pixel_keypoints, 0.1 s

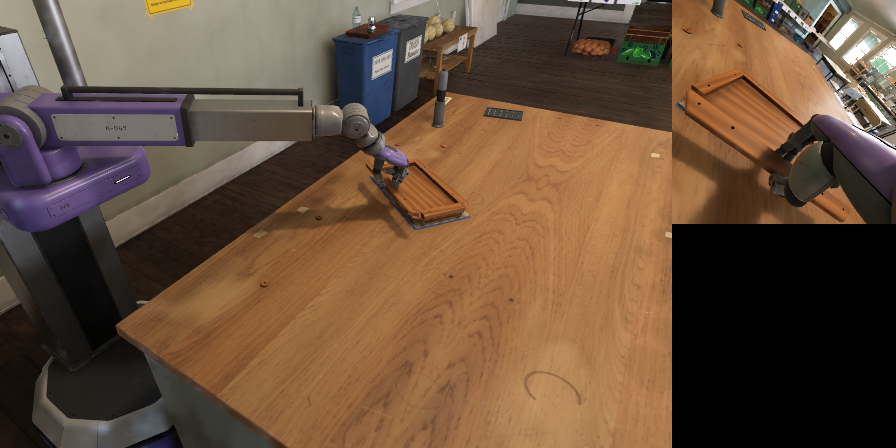R 148 -112 1217, 1 82 57, 95 -18 25, 22, tips 15 28 122, 24 64 123, 7 65 122, -8 29 65, -17 31 57. Base. Camera 698, -2 -82 -58

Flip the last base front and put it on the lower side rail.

R558375529552435529559432526t501508498i499495499m500498499r500500499l500500501
